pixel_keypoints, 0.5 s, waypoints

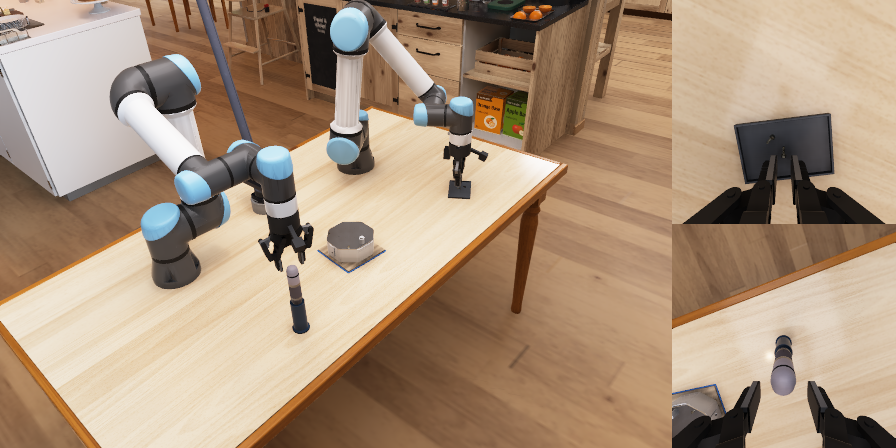R -114 88 1375, 8 82 57, -89 31 -32, 50. L 438 -162 1988, 9 82 57, -33 56 -76, 14. Camera 1093, -8 -81 -58

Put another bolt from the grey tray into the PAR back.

R447492500 L623393505620442505622434505
